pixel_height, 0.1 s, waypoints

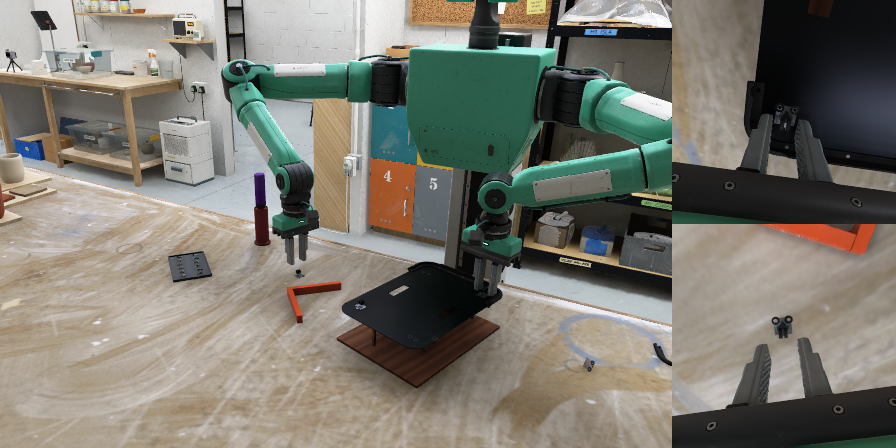R -95 602 1239, 0 100 0, -77 0 -64, 26. L 318 553 1005, 0 100 0, -69 0 72, 22. Base. Camera 650, 0 38 92, 100 -1 0

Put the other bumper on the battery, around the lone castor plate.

R296257048500499499501 L485285098500498500500 B500499500
